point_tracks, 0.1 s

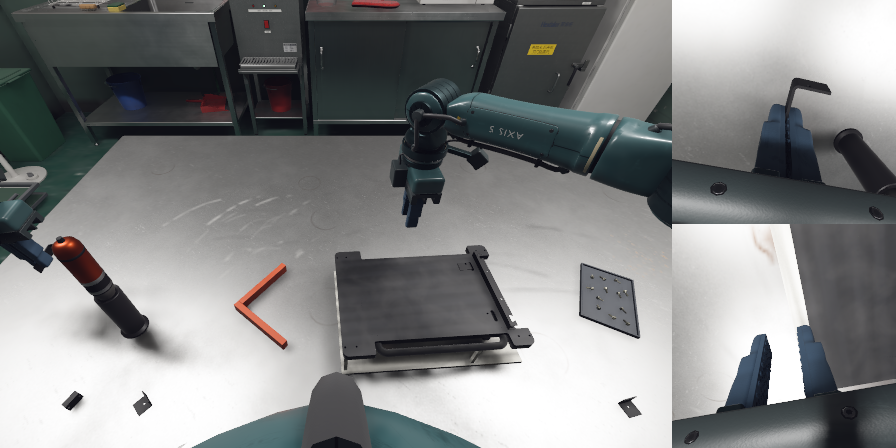R 137 -17 599, 0 72 70, 6 70 -71, 23. L -526 64 573, 11 66 74, 99 -13 -2, 1. Base. Head 0 44. Camera 1324, 0 -72 -69
0: (420.6, 158.7, 0.515)
1: (406.3, 206.3, 0.614)
2: (411.5, 222.0, 0.584)
10: (-23.5, 212.7, 0.484)
11: (45.3, 258.1, 0.573)
12: (33.6, 259.7, 0.574)
base: (0.000, 0.000, 0.000)
head: (0.001, 0.767)

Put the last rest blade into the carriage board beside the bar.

0: (420.7, 158.7, 0.515)
1: (406.3, 206.3, 0.614)
2: (411.5, 222.0, 0.584)
10: (-8.9, 189.3, 0.480)
11: (63.8, 236.7, 0.569)
12: (52.3, 237.2, 0.573)
